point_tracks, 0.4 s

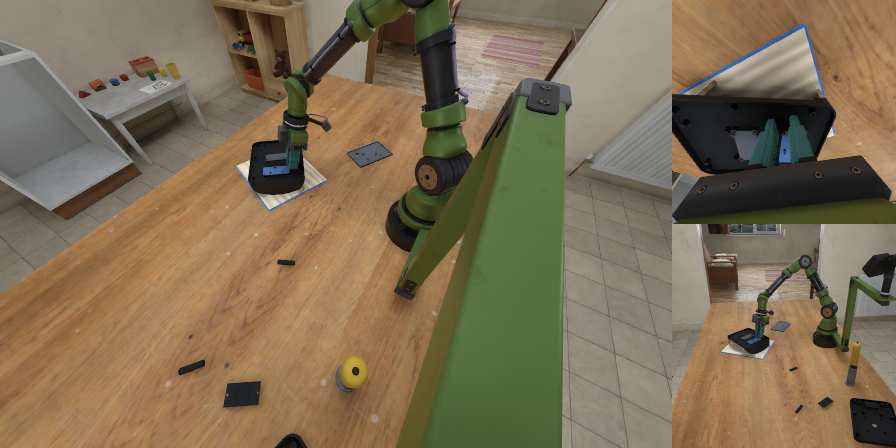R -139 -195 712, -22 65 73, 39 74 -54, 18. Camera 537, 0 -59 -81
0: (294.6, 125.1, 0.624)
1: (289.5, 158.1, 0.722)
2: (292.9, 165.3, 0.701)

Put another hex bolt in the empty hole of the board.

0: (294.5, 125.2, 0.625)
1: (289.5, 158.2, 0.723)
2: (292.9, 165.3, 0.702)
